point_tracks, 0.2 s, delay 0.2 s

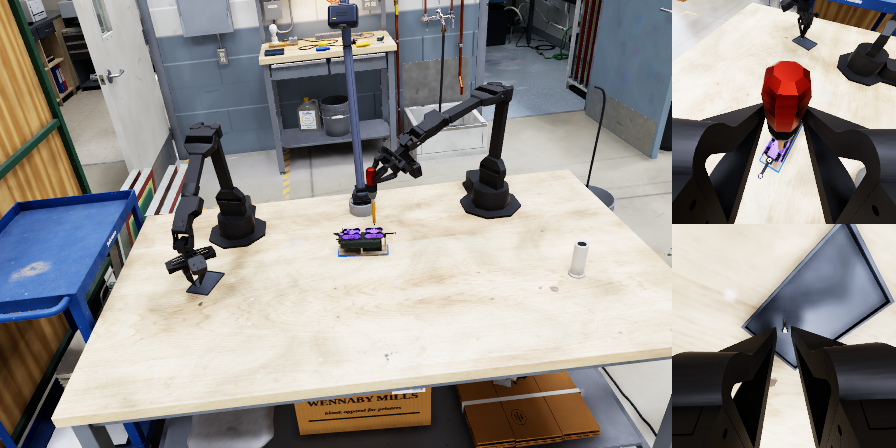R -437 186 1650, 9 85 52, 85 -34 40, 13. L 117 -138 1633, -70 71 6, -39 -45 80, 30. Camera 1003, -9 -85 -52
0: (187.6, 250.7, 1.587)
1: (191.5, 283.8, 1.643)
2: (201.5, 279.8, 1.657)
10: (399.6, 151.3, 1.627)
11: (368.8, 175.7, 1.653)
12: (376.0, 181.9, 1.613)

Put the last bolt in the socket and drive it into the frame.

0: (187.1, 249.5, 1.592)
1: (191.2, 282.5, 1.649)
2: (200.9, 278.7, 1.661)
10: (399.6, 151.3, 1.627)
11: (369.4, 176.3, 1.649)
12: (375.1, 181.2, 1.617)
